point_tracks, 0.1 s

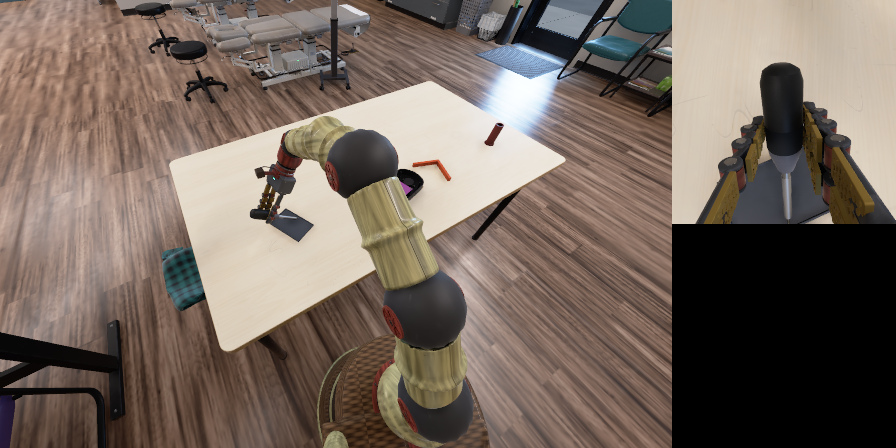R -245 -35 871, -45 74 50, -57 -67 48, 36. Base. Camera 793, 0 -59 -81
0: (277.1, 185.7, 0.811)
1: (269.4, 218.4, 0.858)
2: (262.6, 208.3, 0.884)
base: (0.000, 0.000, 0.000)

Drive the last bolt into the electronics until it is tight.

0: (279.5, 185.7, 0.811)
1: (267.7, 213.3, 0.871)
2: (266.1, 209.4, 0.881)
